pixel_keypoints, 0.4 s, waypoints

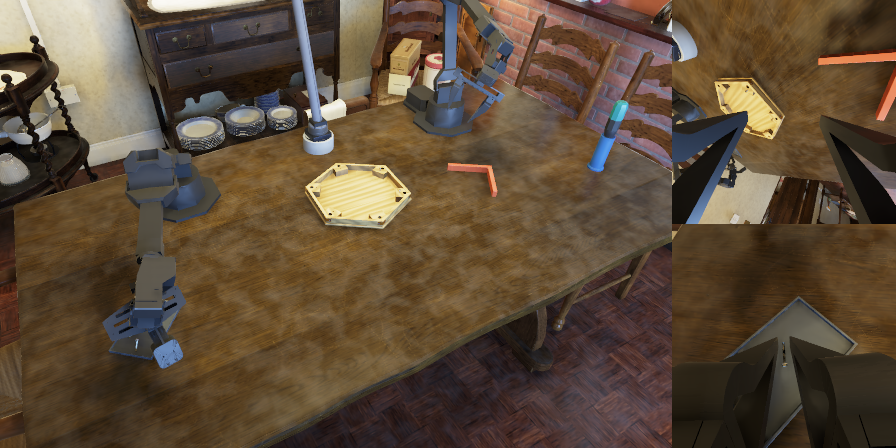R -409 191 1020, -40 23 89, 79 -41 46, 11. L 354 -317 1373, -48 79 39, 86 52 0, 66. Camera 1619, 0 -75 -66

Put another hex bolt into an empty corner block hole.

R314642520303651517319638520 L647276500635344500609322500
